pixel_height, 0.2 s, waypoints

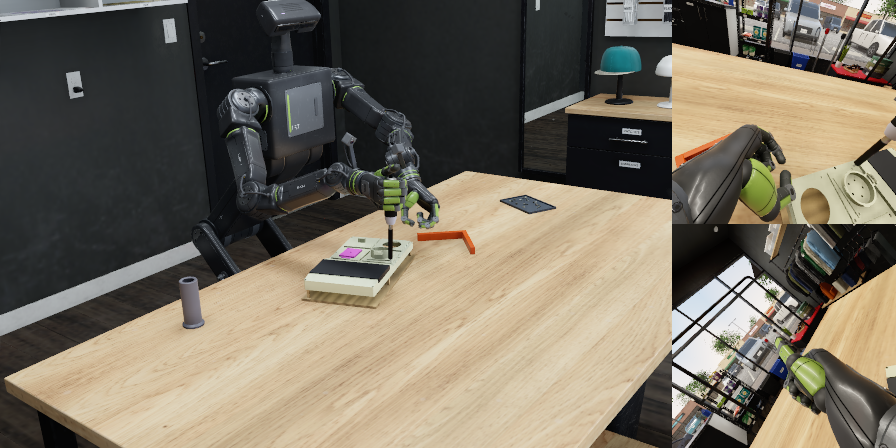R 155 492 1690, 98 0 -20, -20 0 -98, 0, tips 66 95 80, 22 40 76, 5 36 73, -11 35 72, -29 45 76. L 162 654 1845, -37 70 -62, -91 -13 39, 2, tips 18 -34 106, 19 -59 108, 7 -44 74, -10 -40 66, -21 -39 59. Base. Camera 731, -2 32 95, 100 6 0

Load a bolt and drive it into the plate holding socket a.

R416184237501500500500t498501500i499501496m500502494r500500496l500500499 L414228078499499500499t500500500i500500500m500500500r500500500l500500500 B501500500
